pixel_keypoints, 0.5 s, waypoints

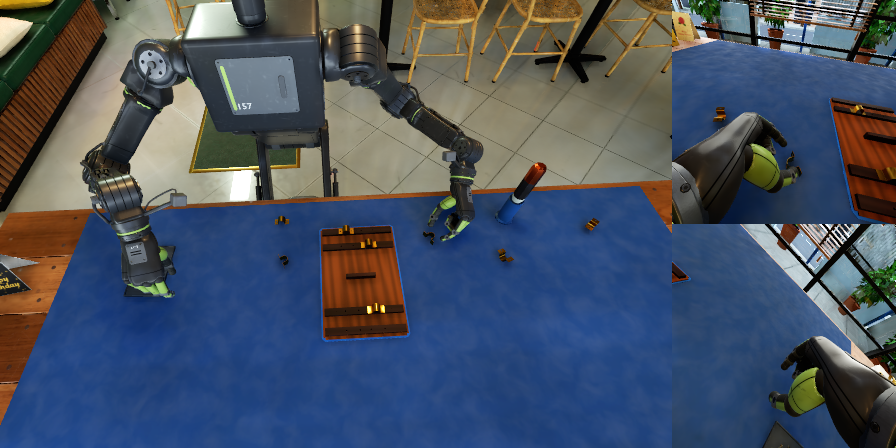R -370 129 747, 3 53 85, 22 82 -53, 23, tips 16 20 124, 15 74 126, 7 43 74, -10 40 66, -21 39 59. L 278 16 908, -56 69 46, -51 -72 47, 22, tips 15 -21 124, 15 -72 126, 6 -44 74, -10 -40 66, -21 -39 59. Base. Camera 824, -2 -53 -85

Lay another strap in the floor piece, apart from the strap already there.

R307549501335569503335600498t500499500i500500500m500500500r500500500l501500499 L626467524592507519599520524t500499500i500500500m500500500r500500500l500500500 B500500500
